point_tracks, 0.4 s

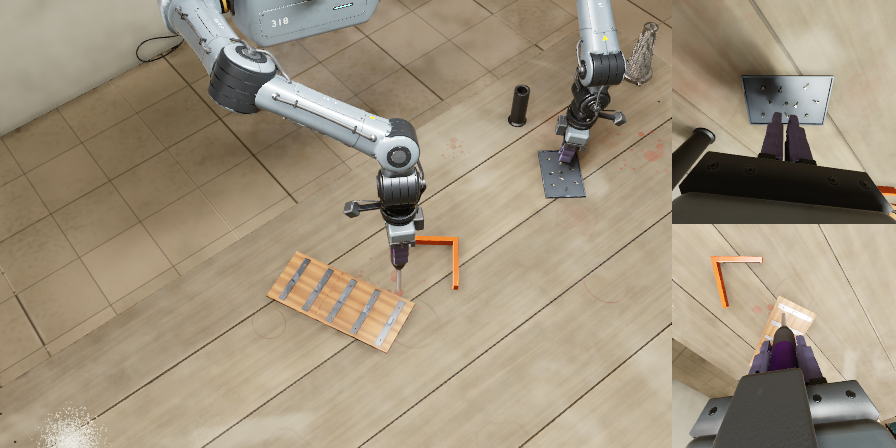R 125 50 1571, 7 57 82, 11 81 -58, 34. L 552 -168 1902, -2 55 83, -20 81 -55, 10. Base. Camera 1563, -7 -58 -81
0: (397.7, 212.7, 1.473)
1: (395.7, 236.9, 1.586)
2: (399.9, 259.4, 1.555)
10: (578.5, 120.1, 1.802)
11: (564.4, 157.9, 1.894)
12: (564.9, 148.4, 1.910)
base: (0.000, 0.000, 0.000)

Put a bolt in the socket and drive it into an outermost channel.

0: (397.6, 212.3, 1.472)
1: (397.0, 243.7, 1.576)
2: (398.6, 252.0, 1.564)
10: (584.5, 122.4, 1.826)
11: (563.7, 153.2, 1.929)
12: (569.9, 145.3, 1.940)
